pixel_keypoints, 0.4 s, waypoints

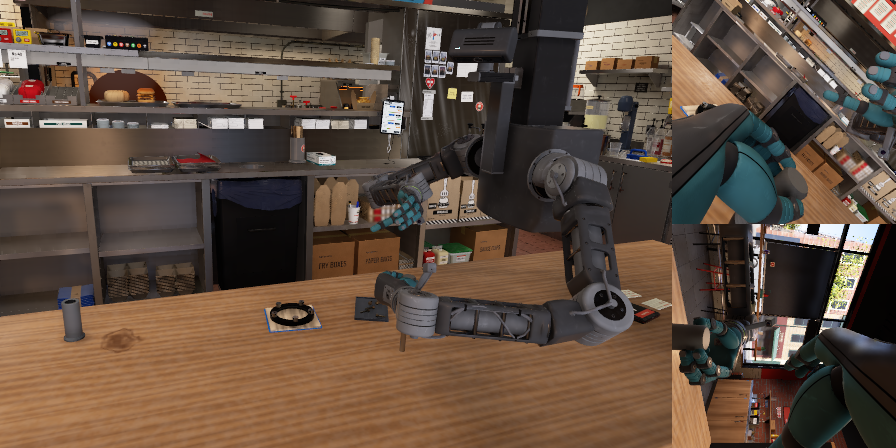R 123 6 1154, -76 50 -42, 44 -8 -89, 96, tips 15 -12 123, 21 106 124, 4 106 125, -13 107 122. L 160 131 1108, 51 1 86, 85 16 -50, 27, tips 15 -25 125, 23 -66 126, 6 -66 125, -10 -43 56. Base. Camera 623, 3 -96 -27

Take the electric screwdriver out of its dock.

R594519516547546487587561509t500500500r500500500 L547593500576587503563582496t505463485i498521492m499518492r500501500 B500500500
